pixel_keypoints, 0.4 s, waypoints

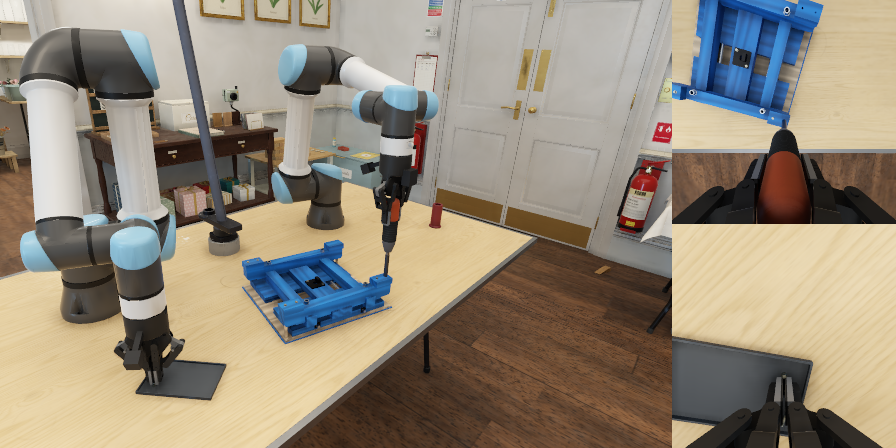R -357 291 821, -5 92 38, -99 0 -12, 2. L 136 -26 1024, -2 93 37, 68 -25 69, 36. Camera 624, 4 -92 -38

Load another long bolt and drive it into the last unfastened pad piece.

R305630468323701486315698492 L555395486554467474548470498
